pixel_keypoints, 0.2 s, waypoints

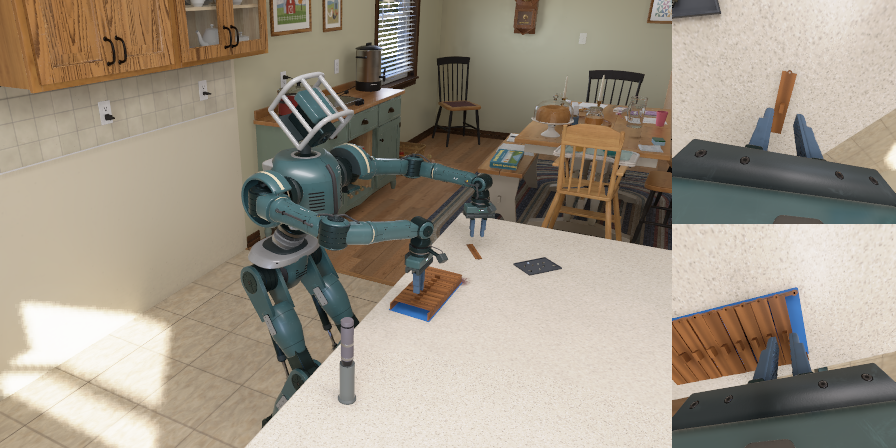R 264 205 1818, 2 93 38, -53 33 -78, 17. L 550 37 2218, 0 92 38, -100 2 -6, 29. Base. Camera 985, 0 -92 -39

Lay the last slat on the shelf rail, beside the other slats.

R582543500583590500578597500 L642472502 B500500500
